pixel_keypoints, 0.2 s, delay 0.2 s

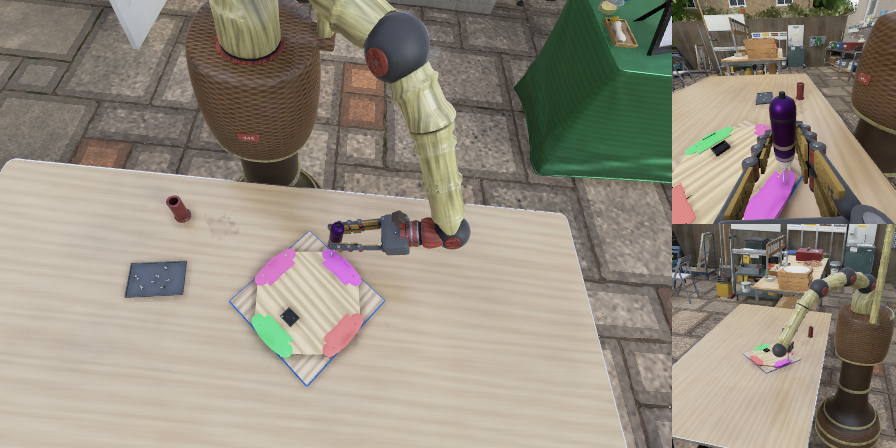R 3 35 886, -96 6 28, 7 -90 44, 34. Base. Camera 959, 8 -44 -89

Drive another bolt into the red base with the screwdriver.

R548512489499527493501505487
